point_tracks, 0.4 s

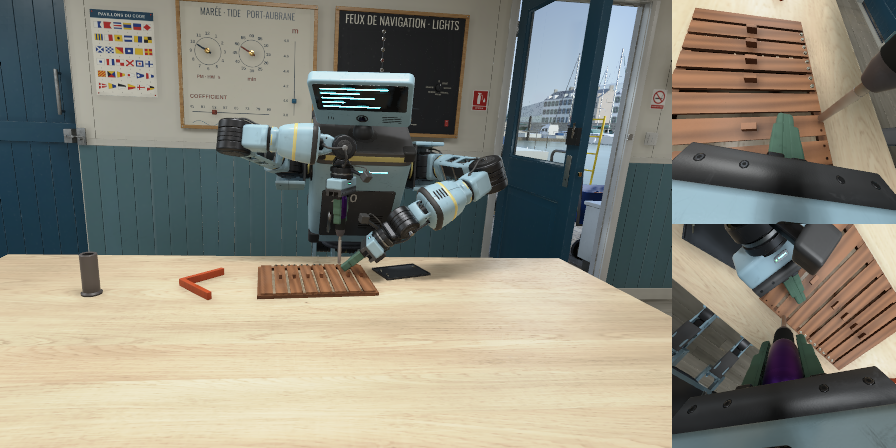R 13 -16 1262, -4 97 23, -41 20 -89, 34. L 28 122 1238, -77 61 20, 8 -22 97, 0. Base. Camera 1194, 4 -97 -23
0: (341.1, 176.9, 1.234)
1: (343.0, 215.8, 1.286)
2: (335.6, 219.2, 1.238)
10: (377.6, 240.3, 1.214)
11: (345.0, 264.1, 1.248)
12: (344.6, 266.3, 1.228)
base: (0.000, 0.000, 0.000)

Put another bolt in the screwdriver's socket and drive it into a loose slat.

0: (341.0, 179.5, 1.236)
1: (340.6, 219.4, 1.272)
2: (337.9, 220.6, 1.255)
10: (377.5, 241.4, 1.215)
11: (345.1, 265.2, 1.249)
12: (344.7, 267.5, 1.229)
